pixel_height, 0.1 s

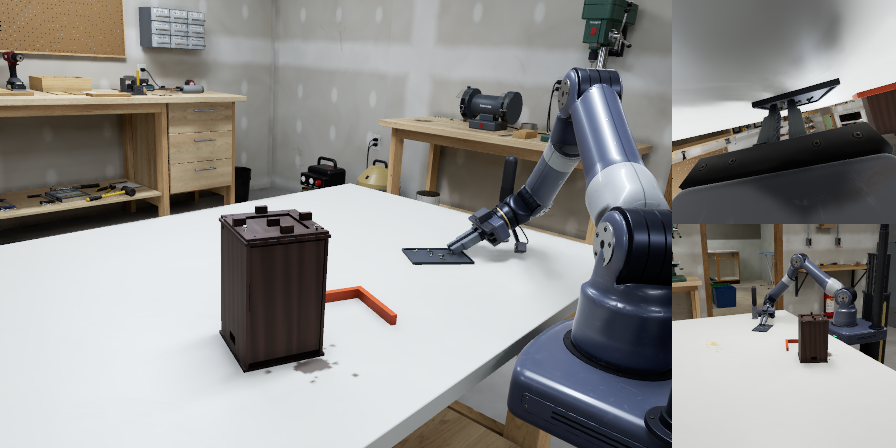R 309 418 1249, -83 55 -14, 17 0 -99, 13. Base. Camera 436, 2 29 96, 100 -6 0

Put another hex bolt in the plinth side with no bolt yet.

R453247018500500500487 B500500500
